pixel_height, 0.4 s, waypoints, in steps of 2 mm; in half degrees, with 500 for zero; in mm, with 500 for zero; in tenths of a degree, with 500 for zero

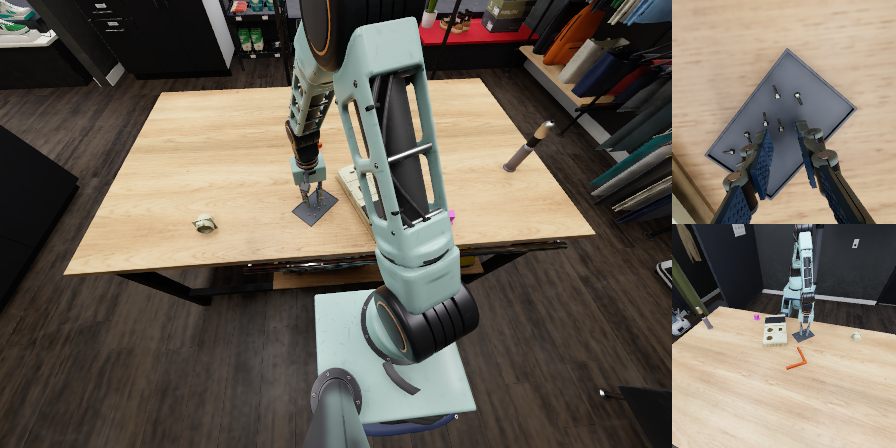R -80 636 463, 0 100 -1, -97 0 -24, 27. Base. Camera 1430, 0 87 50, 100 0 0

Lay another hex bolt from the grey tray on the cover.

R313201390500500500484 B500500500
